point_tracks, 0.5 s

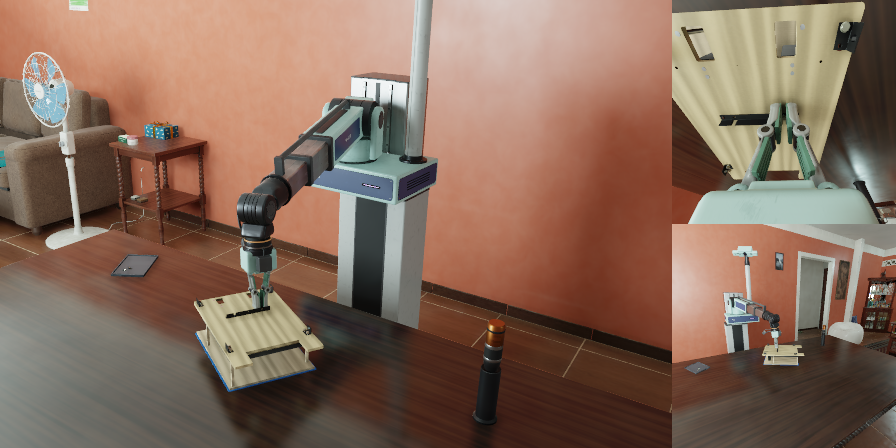R -179 185 1495, 0 96 27, 89 -12 43, 5. Base. Camera 792, 3 -94 -35
0: (257.4, 253.0, 1.463)
1: (254.0, 302.5, 1.490)
2: (264.1, 300.6, 1.500)
base: (0.000, 0.000, 0.000)

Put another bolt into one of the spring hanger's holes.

0: (257.2, 253.0, 1.463)
1: (252.7, 302.7, 1.489)
2: (265.1, 300.4, 1.502)
